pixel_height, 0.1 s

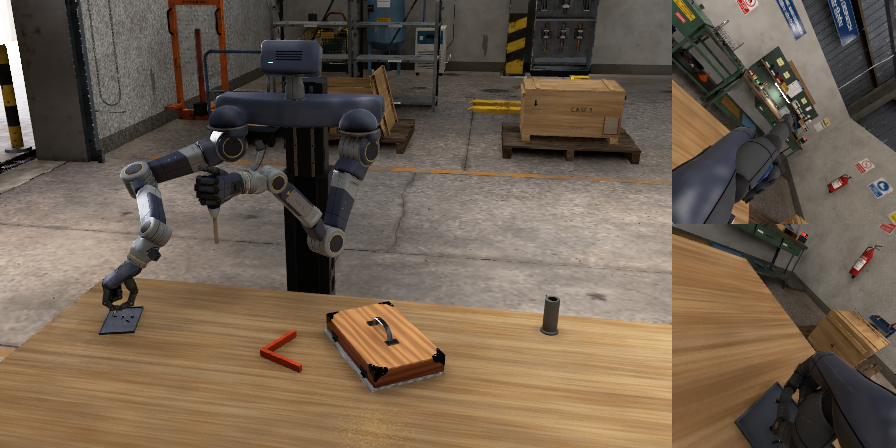R -605 889 1685, -1 99 -15, -89 -7 -45, 0, tips 17 39 106, 19 51 108, 7 45 62, -10 43 56, -22 42 51. L -388 523 1714, -99 -10 1, 1 0 100, 0, tips 65 -95 79, 21 -41 77, 5 -38 76, -11 -37 75, -29 -47 76. Base. Camera 946, 0 35 93, 100 1 0

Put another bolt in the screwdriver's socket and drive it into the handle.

R124304072488489492500t500504498i501496497m500500500r500500500l500500500 L188178425499500499500t500500500i500500494m500498493r499498494l500500499 B500500500
